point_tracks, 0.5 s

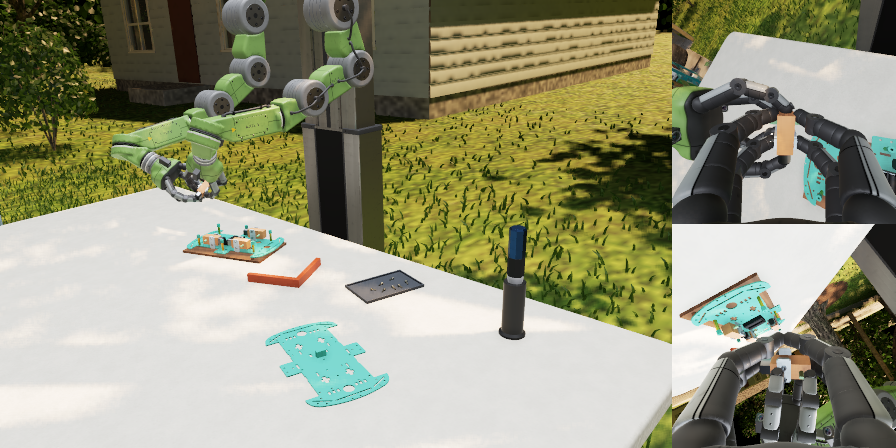R -383 -87 1573, 85 52 -8, 46 -67 58, 0, tips 18 -5 145, 18 6 145, -18 37 146, -18 -37 146. L -366 -105 1557, -21 44 87, 88 47 -2, 14, tips 18 17 145, 18 -13 146, -18 -16 146, -18 19 147. Base. Camera 550, -5 -94 -33
0: (163.8, 170.2, 1.582)
1: (196.8, 194.4, 1.567)
2: (201.2, 189.9, 1.579)
3: (0.018, -0.005, 0.145)
4: (0.018, 0.006, 0.145)
5: (-0.018, 0.037, 0.146)
6: (-0.018, -0.037, 0.146)
10: (203.8, 162.3, 1.452)
11: (209.0, 188.1, 1.557)
12: (198.2, 182.4, 1.558)
13: (0.018, 0.017, 0.145)
14: (0.018, -0.013, 0.146)
15: (-0.018, -0.016, 0.146)
16: (-0.018, 0.019, 0.147)
base: (0.000, 0.000, 0.000)

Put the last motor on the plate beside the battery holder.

0: (163.6, 170.1, 1.582)
1: (188.4, 203.0, 1.545)
2: (208.9, 181.3, 1.601)
3: (0.018, -0.046, 0.147)
4: (0.018, 0.045, 0.146)
5: (-0.018, 0.047, 0.147)
6: (-0.018, -0.047, 0.146)
10: (203.9, 162.3, 1.452)
11: (206.9, 187.0, 1.557)
12: (200.5, 183.6, 1.557)
13: (0.018, 0.012, 0.143)
14: (0.018, 0.003, 0.139)
15: (-0.018, 0.000, 0.139)
16: (-0.018, 0.000, 0.140)
